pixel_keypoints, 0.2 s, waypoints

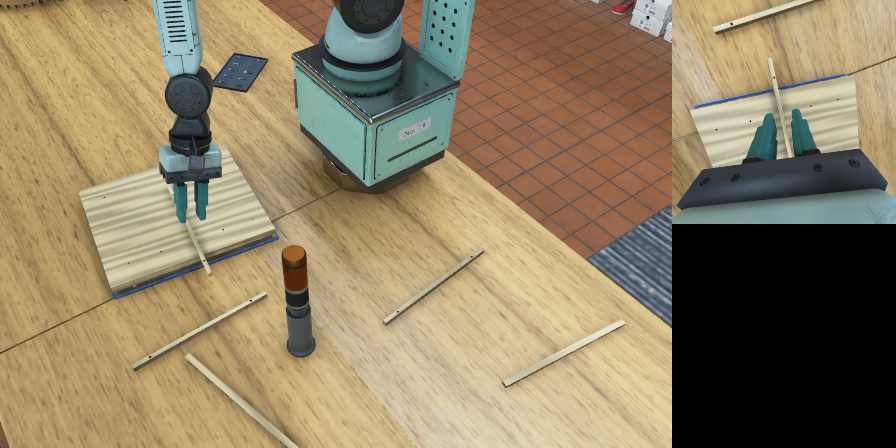R -257 -21 1138, -10 87 49, -88 15 -45, 24. Camera 912, -1 -69 -73

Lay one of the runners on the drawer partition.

R342397500362475514339485518
